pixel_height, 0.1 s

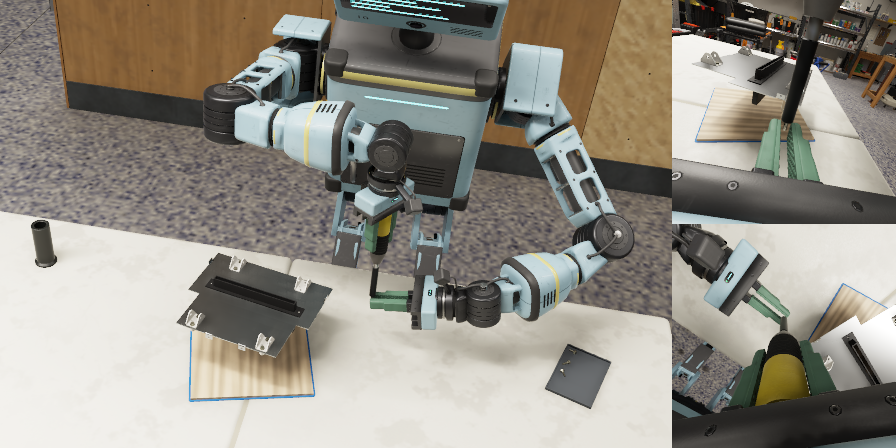R 152 1001 1276, 0 100 1, -70 1 -71, 35. L 163 1152 1274, -97 17 16, 16 0 99, 9. Base. Camera 1291, 4 60 80, 100 -7 0

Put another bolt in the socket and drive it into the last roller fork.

R374231304500500500490 L376300139500500500501 B500500500
